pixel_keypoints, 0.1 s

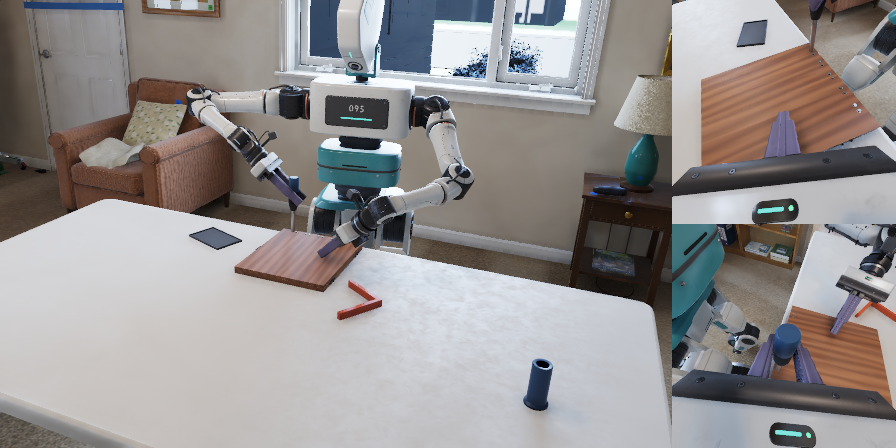R -114 -78 1882, 71 70 10, -22 35 -91, 31. L -36 82 1750, -61 46 65, 59 -28 76, 0. Base. Camera 767, 3 -93 -37

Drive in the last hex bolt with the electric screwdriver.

R435423502464461498462467506 L512514500489541501484544501 B500500500
